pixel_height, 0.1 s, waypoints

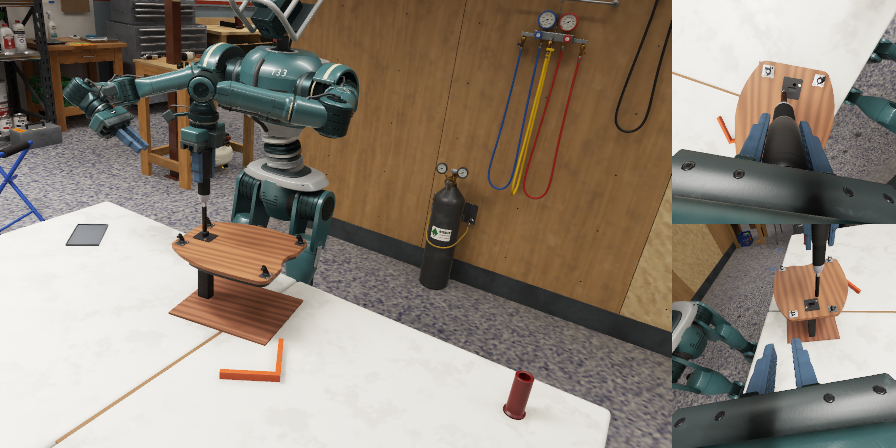R -479 445 1370, 80 57 -20, -24 0 -97, 20. L -275 449 1211, 0 100 1, 41 -1 91, 35. Base. Camera 808, 4 41 91, 100 -10 0

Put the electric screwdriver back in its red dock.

R139146362501500500500 L203167377500500499486 B500500500
